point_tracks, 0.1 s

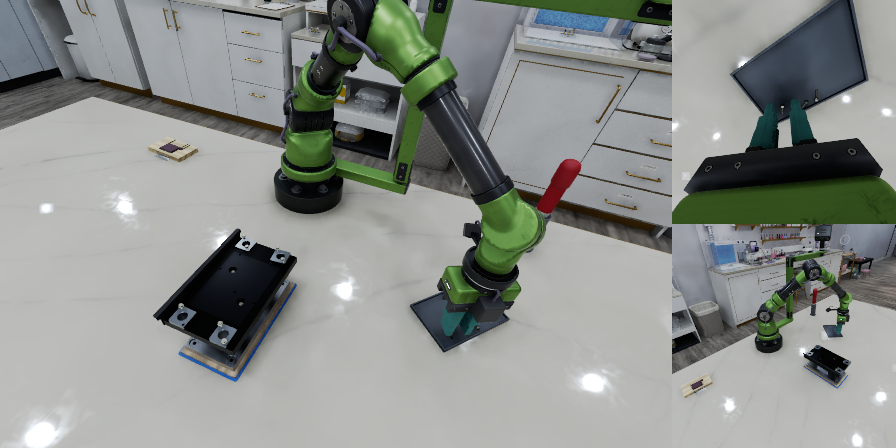R 199 165 540, -6 74 67, 99 -2 12, 21. Camera 500, 6 -74 -67
0: (482.3, 276.9, 0.460)
1: (444.0, 323.7, 0.538)
2: (467.6, 322.4, 0.543)

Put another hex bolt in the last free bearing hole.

0: (482.5, 272.9, 0.465)
1: (444.8, 318.5, 0.544)
2: (467.5, 320.2, 0.545)
